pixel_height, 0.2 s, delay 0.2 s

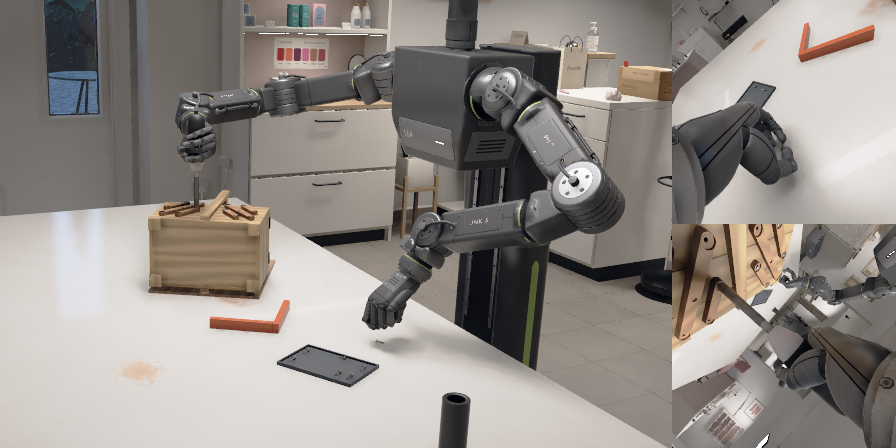R -295 333 1745, -40 18 -90, 91 19 -37, 0, tips 14 40 101, 19 45 103, 5 27 97, -11 39 103, -23 39 90. L 113 600 1506, 2 99 16, 85 -10 51, 3, tips 15 -28 90, 15 -51 92, 5 -36 62, -8 -33 56, -18 -33 50. Base. Camera 622, 1 26 97, 100 -4 0

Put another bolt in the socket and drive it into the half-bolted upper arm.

R184154289500500500500t502516493i497487495m500498499l500497500 L386332022501467514501t500500500i500500500m500500500r500500500l500500500 B500500500
